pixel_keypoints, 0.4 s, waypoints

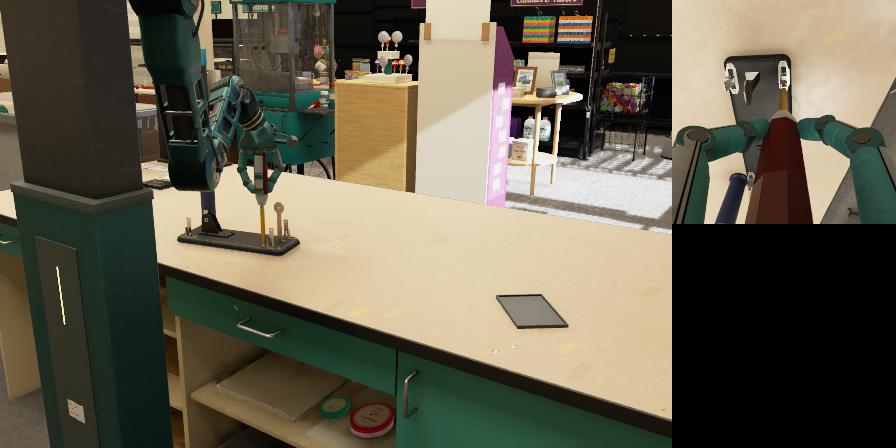R -182 -86 1621, -1 96 29, -83 16 -54, 24, tips 0 -23 152, 18 10 152, -15 8 152. Base. Camera 543, -1 -96 -28

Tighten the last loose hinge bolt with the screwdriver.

R422372500429446498417448503t500529483i480477484m517478486 B500500500
